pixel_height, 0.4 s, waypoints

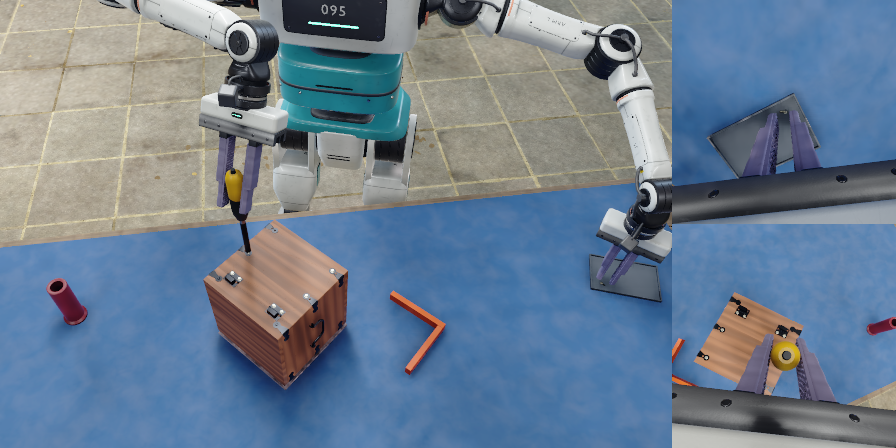R -164 732 640, -17 89 -43, -93 0 37, 30. L 597 1060 719, -1 100 0, -85 -1 53, 16. Base. Camera 1091, 0 78 63, 100 -1 0

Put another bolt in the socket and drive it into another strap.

R234201358500500500470 L607274031 B500500500
